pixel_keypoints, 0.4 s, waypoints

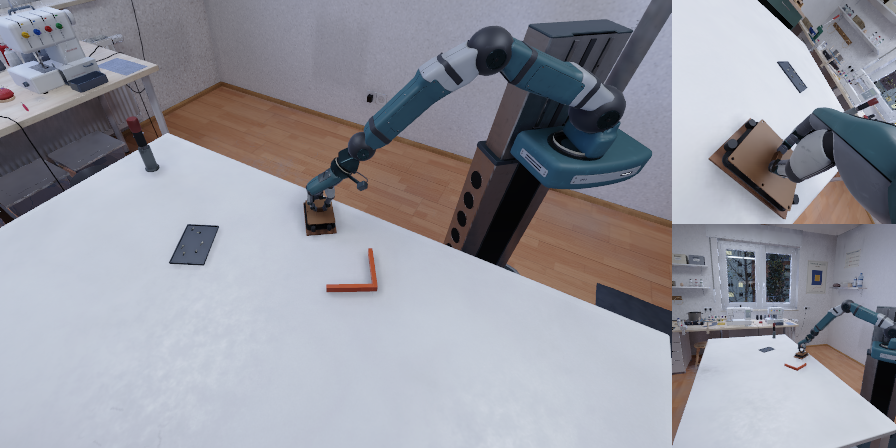R -48 -50 1080, -3 65 76, -99 8 -11, 4, tips 15 34 125, 15 61 125, 7 45 63. Base. Camera 780, 2 -70 -71

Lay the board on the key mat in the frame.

R482432502484474502479475503t501513496i502487496m500500500 B500500500
